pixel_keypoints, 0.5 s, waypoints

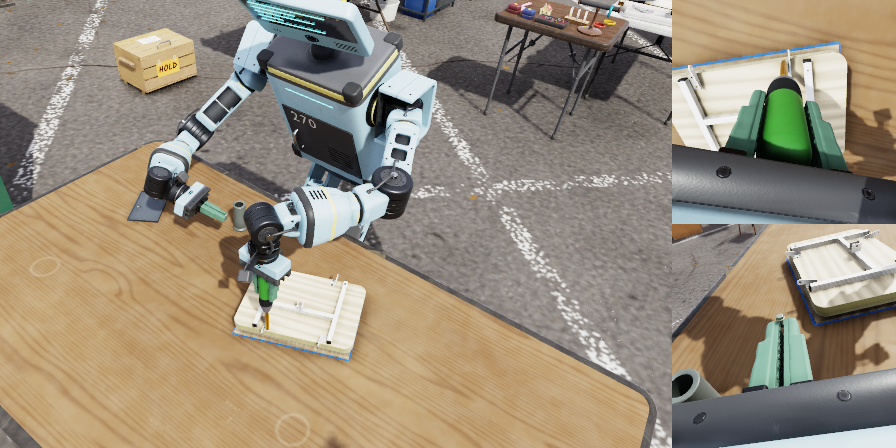R -322 -22 1468, 88 47 -2, -31 55 -77, 3. L -163 157 1201, -6 75 66, -82 -41 40, 33. Base. Camera 1094, 7 -75 -65

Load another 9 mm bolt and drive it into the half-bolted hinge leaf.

R353461499393484499388494496 L428544501422593499436606502 B500500500
